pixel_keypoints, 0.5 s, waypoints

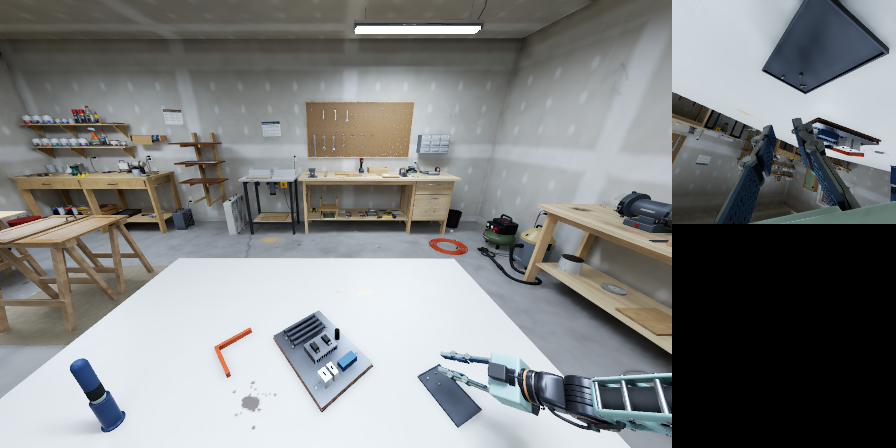R 323 402 644, -55 25 80, -43 74 -52, 28. Base. Camera 721, 0 -93 -37

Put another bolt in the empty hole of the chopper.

R658741508613703508607723505 B500500500
